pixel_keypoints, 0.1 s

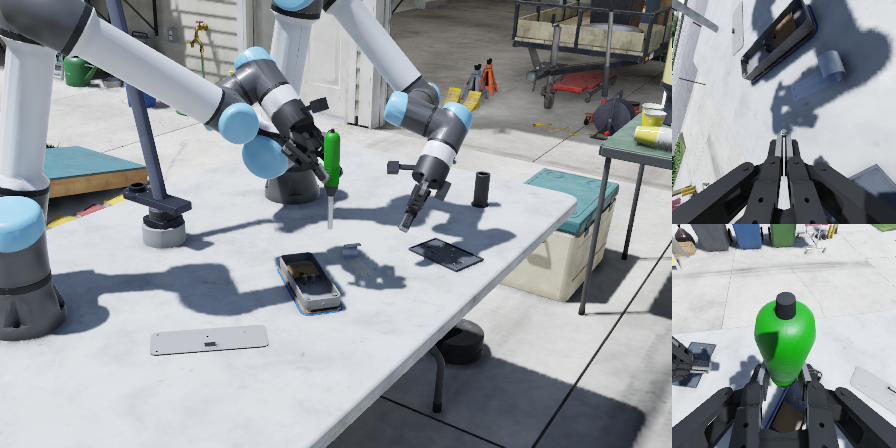R -18 -109 1507, 55 80 -22, -67 28 -69, 31. L 158 -7 1674, -43 86 -27, -6 26 96, 2. Camera 758, 2 -92 -40

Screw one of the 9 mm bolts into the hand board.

R458347500497413498483420502 L588429503565497498568494502
